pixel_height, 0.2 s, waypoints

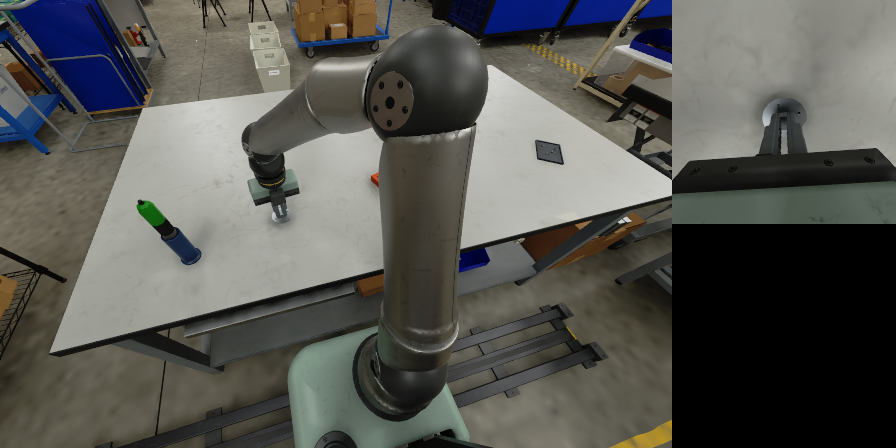R -150 523 434, -1 100 1, 92 0 38, 7. Base. Camera 548, 0 80 60, 100 0 0

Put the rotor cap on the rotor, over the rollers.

R283204051500509500493
